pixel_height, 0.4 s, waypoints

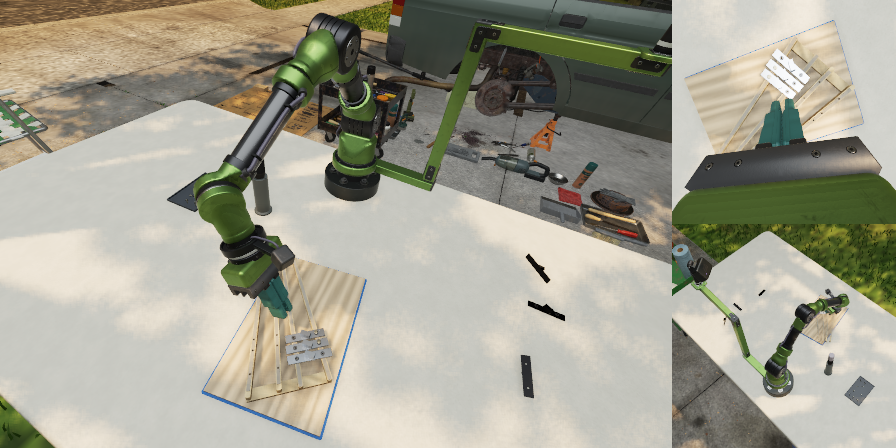R -58 473 274, 38 90 -24, -45 -5 -89, 6. Camera 562, 6 69 72, 100 -8 0

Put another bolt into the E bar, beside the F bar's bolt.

R313331079524494543494
